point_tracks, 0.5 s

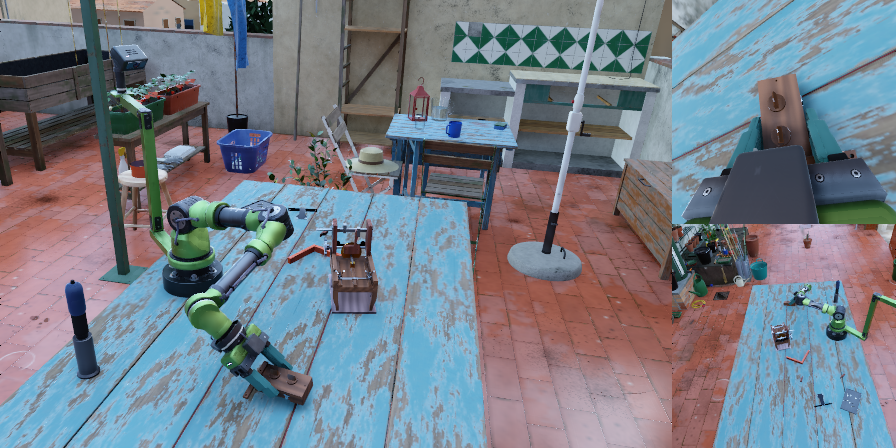R -123 330 1155, 69 69 19, -38 58 -72, 56. Camera 811, 4 -92 -40
0: (236.1, 341.3, 1.132)
1: (285.2, 364.5, 1.183)
2: (268.8, 392.6, 1.128)

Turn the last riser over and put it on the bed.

0: (240.1, 303.8, 1.166)
1: (283.1, 331.6, 1.221)
2: (268.6, 353.7, 1.174)
